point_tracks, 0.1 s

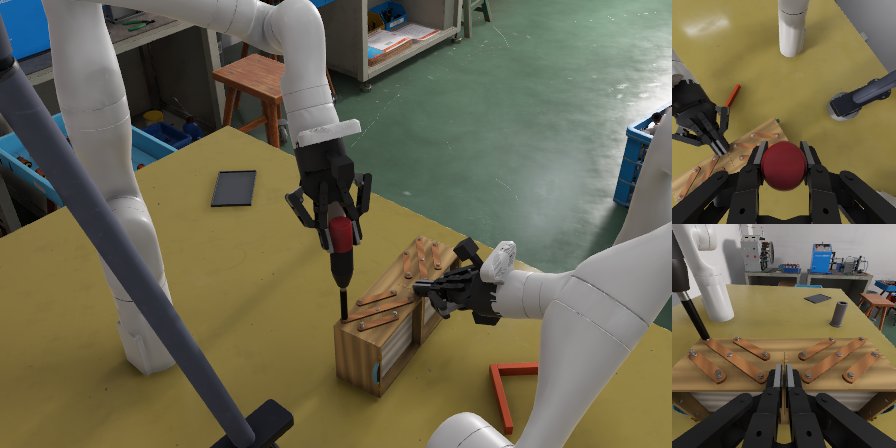R 156 109 1188, -75 0 66, 57 -51 64, 4. L 6 14 1055, 23 96 14, -92 27 -30, 35. Camera 945, -4 -80 -60
0: (490.9, 291.8, 1.109)
1: (423.8, 291.4, 1.180)
2: (430.6, 283.4, 1.196)
10: (320.1, 154.0, 1.038)
11: (322.0, 237.1, 1.047)
12: (355.8, 227.2, 1.063)

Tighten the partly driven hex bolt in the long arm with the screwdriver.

0: (490.4, 293.9, 1.110)
1: (423.2, 294.6, 1.181)
2: (430.9, 285.5, 1.199)
10: (320.3, 156.4, 1.040)
11: (326.7, 237.9, 1.051)
12: (351.4, 230.6, 1.063)
